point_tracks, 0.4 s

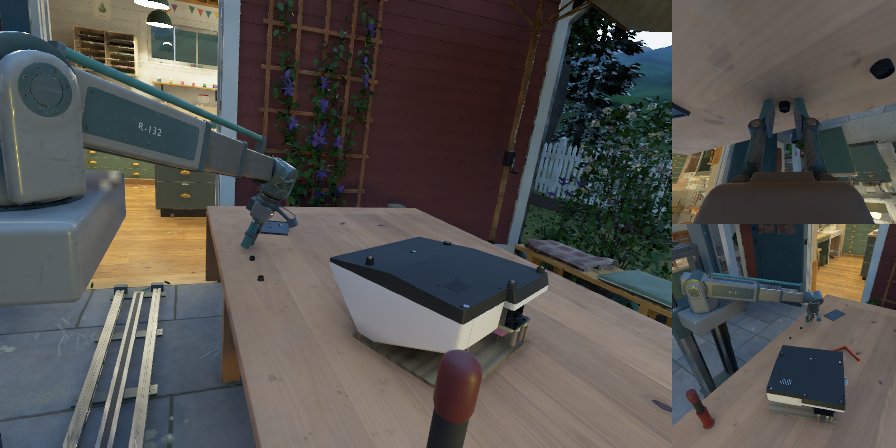R -258 51 1169, -46 83 30, -17 25 -95, 25. Base. Camera 1163, 10 -96 -26
0: (264.5, 205.8, 1.133)
1: (250.8, 238.0, 1.190)
2: (245.0, 242.3, 1.148)
base: (0.000, 0.000, 0.000)

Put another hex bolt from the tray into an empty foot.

0: (264.7, 200.7, 1.129)
1: (250.9, 233.3, 1.186)
2: (245.1, 237.5, 1.144)
